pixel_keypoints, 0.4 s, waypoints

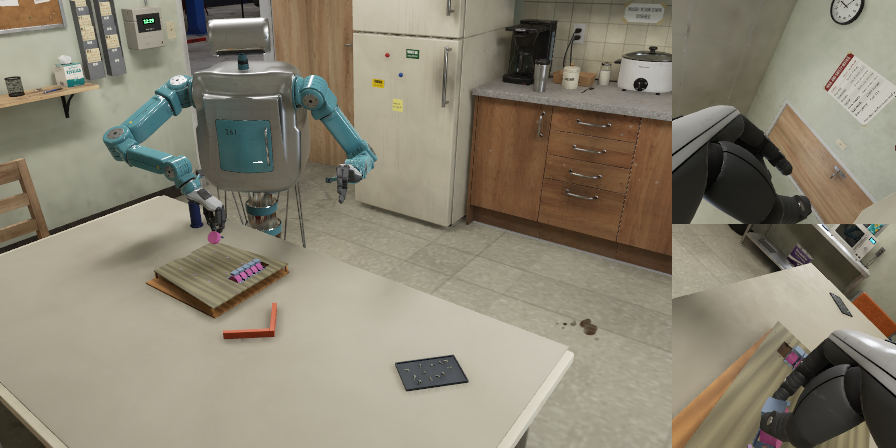R -380 13 1828, 9 89 45, 84 18 -52, 4, tips 15 34 124, 16 61 125, 7 45 63. L 13 -86 1672, -13 80 -58, 10 60 80, 14, tips 15 -26 124, 15 -68 125, 6 -44 74. Base. Camera 899, -3 -90 -43

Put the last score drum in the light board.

R366459492379500504382501507t501513496i502488496m500500500 L509409500504459498503450502t500500500i500501500m500500500 B500501500
